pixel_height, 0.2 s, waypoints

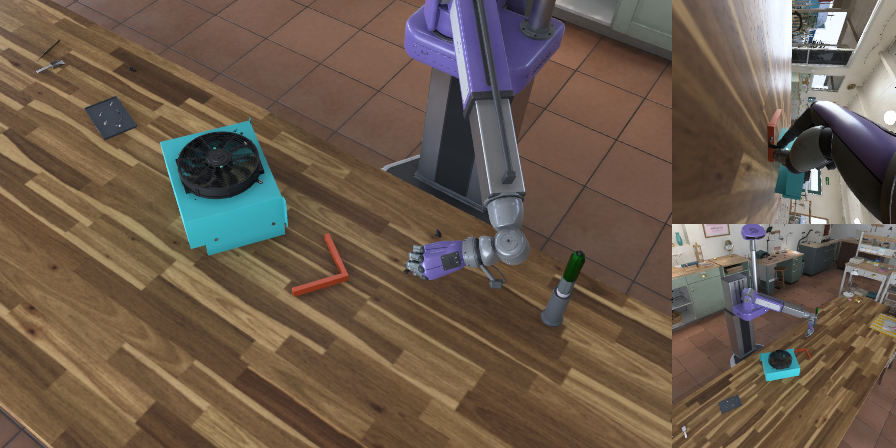R 170 1282 939, -56 60 57, -79 -16 -60, 0, tips 15 41 123, 17 55 121, 7 33 72, -8 29 64, -17 31 57. Base. Camera 1344, 0 77 63, 100 0 0

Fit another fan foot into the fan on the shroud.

R400257074491484509500t501512495i501492498m500499498r500500499l500500501 B500500500
